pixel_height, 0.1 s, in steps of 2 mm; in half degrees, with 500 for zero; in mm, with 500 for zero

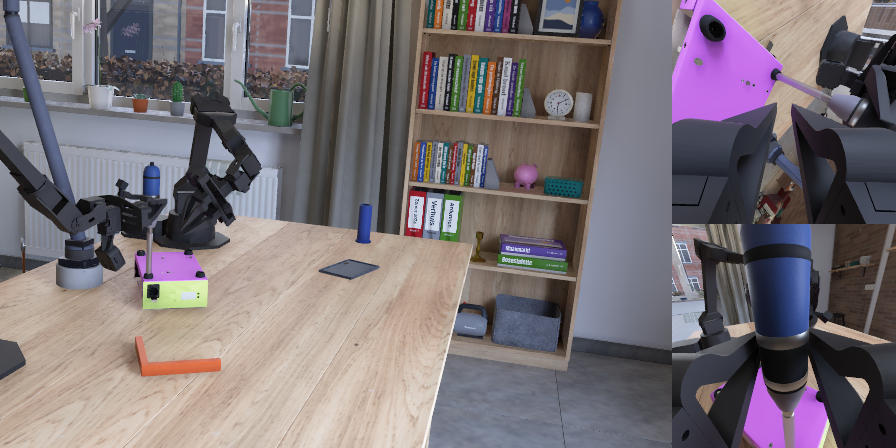R -341 315 1506, 59 -7 81, 81 0 -59, 34. L -294 374 1552, -59 64 -48, -36 -75 -56, 13. Camera 1298, 2 22 98, 100 -7 0

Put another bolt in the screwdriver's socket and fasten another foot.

R155201492500500500496 L183226462500500500501
